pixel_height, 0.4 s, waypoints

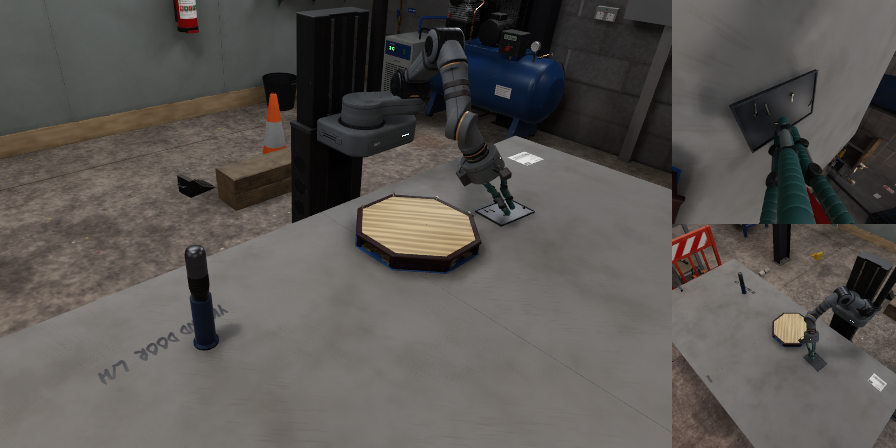R 506 686 1244, 58 81 6, 30 -28 91, 11. Base. Camera 715, 2 52 85, 100 -4 0

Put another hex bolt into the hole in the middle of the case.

R507205034465448506500
